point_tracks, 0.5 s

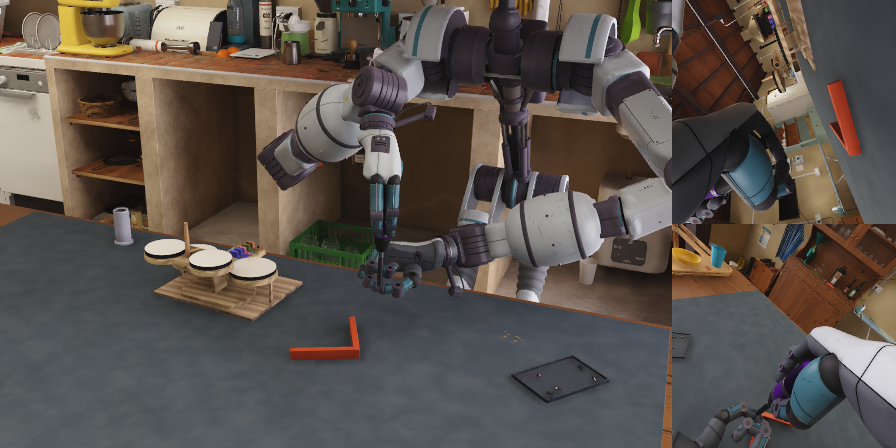R 89 -2 1446, -1 94 34, -11 33 -94, 25, tips 22 35 153, 33 79 154, 9 82 154. L 79 122 1490, -43 45 -78, 89 34 -29, 0, tips 26 -50 133, 28 -66 135, 9 -55 81. Base. Camera 1547, 0 -93 -37
0: (385.3, 158.8, 1.405)
1: (384.0, 217.9, 1.467)
2: (382.9, 225.9, 1.425)
3: (0.022, 0.035, 0.153)
4: (0.033, 0.079, 0.154)
5: (0.009, 0.082, 0.154)
10: (399.8, 256.8, 1.584)
11: (381.6, 289.3, 1.487)
12: (372.1, 285.5, 1.493)
13: (0.026, -0.050, 0.133)
14: (0.028, -0.066, 0.135)
15: (0.009, -0.055, 0.081)
base: (0.000, 0.000, 0.000)

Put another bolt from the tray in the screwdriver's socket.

0: (385.4, 163.5, 1.409)
1: (383.9, 223.6, 1.463)
2: (383.1, 229.0, 1.436)
3: (0.023, 0.061, 0.144)
4: (0.031, 0.070, 0.151)
5: (0.008, 0.066, 0.147)
10: (399.9, 259.0, 1.587)
11: (381.9, 289.0, 1.487)
12: (372.3, 285.3, 1.493)
13: (0.025, -0.053, 0.131)
14: (0.028, -0.063, 0.134)
